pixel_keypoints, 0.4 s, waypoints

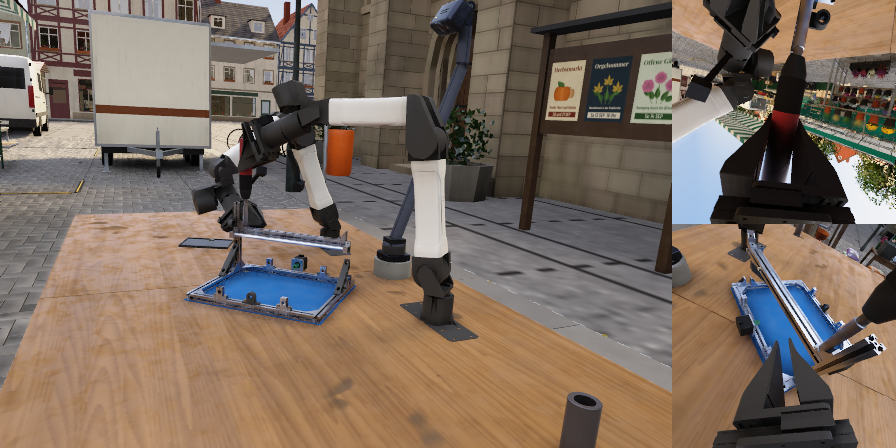R -193 -4 1286, 48 62 -62, -55 -33 -76, 13. L -221 -137 1213, -85 28 45, -41 19 -89, 31. Camera 408, 5 -98 -21

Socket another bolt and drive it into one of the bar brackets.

R408456500 L449391500404418504414415497
